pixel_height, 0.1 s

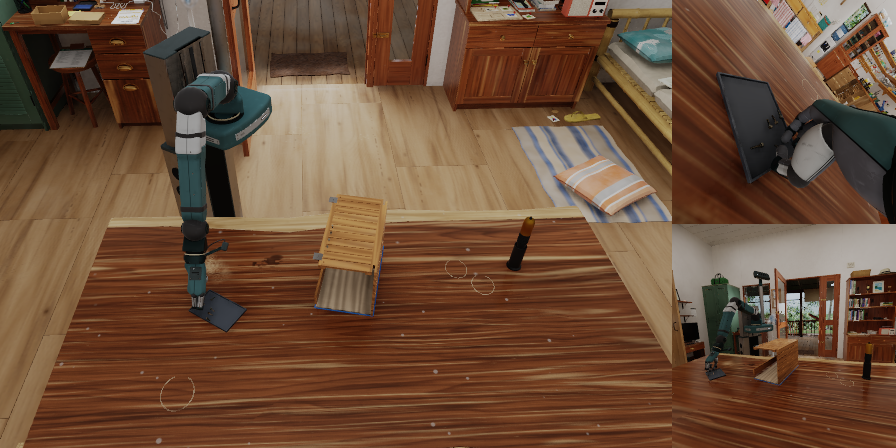R -399 1273 984, -7 100 -4, 6 -4 -100, 0, tips 17 36 106, 19 58 108, 7 43 75. Base. Camera 1282, 1 69 73, 100 -1 0

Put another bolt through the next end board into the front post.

R201305001500500500500t500500500i500500500m500500500 B500500500
